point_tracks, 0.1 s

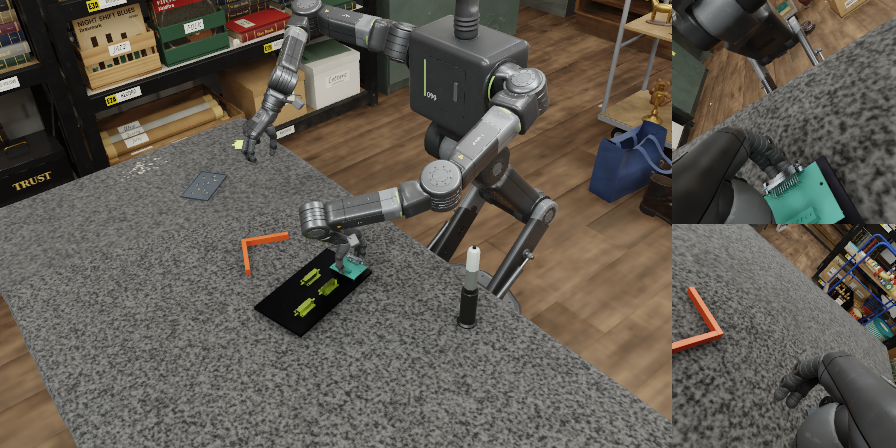R -212 -198 1876, 5 79 61, -80 40 -45, 44, tips 15 17 124, 24 76 125, 6 76 125, -10 40 66, -22 39 59. L 36 99 1681, 4 79 61, -64 49 -59, 51, tips 15 -14 124, 23 -80 125, 6 -80 125, -10 -42 56, -22 -42 51. Base. Camera 1155, -5 -79 -61
0: (256.6, 117.8, 1.802)
1: (271.2, 150.7, 1.890)
2: (252.4, 158.6, 1.861)
3: (0.015, 0.017, 0.124)
4: (0.024, 0.076, 0.125)
5: (0.006, 0.076, 0.125)
6: (-0.010, 0.040, 0.066)
7: (-0.022, 0.039, 0.059)
10: (347.5, 224.7, 1.608)
11: (340.3, 268.5, 1.660)
12: (357.4, 254.0, 1.702)
13: (0.015, -0.014, 0.124)
14: (0.023, -0.080, 0.125)
15: (0.006, -0.080, 0.125)
16: (-0.010, -0.042, 0.056)
17: (-0.022, -0.042, 0.051)
base: (0.000, 0.000, 0.000)

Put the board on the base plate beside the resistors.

0: (256.6, 117.9, 1.802)
1: (271.3, 150.7, 1.890)
2: (252.4, 158.6, 1.861)
3: (0.016, 0.016, 0.124)
7: (-0.022, 0.040, 0.058)
10: (347.4, 225.4, 1.609)
11: (342.1, 267.6, 1.665)
12: (355.6, 256.1, 1.699)
13: (0.015, -0.024, 0.123)
14: (0.023, -0.075, 0.125)
15: (0.006, -0.075, 0.125)
16: (-0.010, -0.043, 0.056)
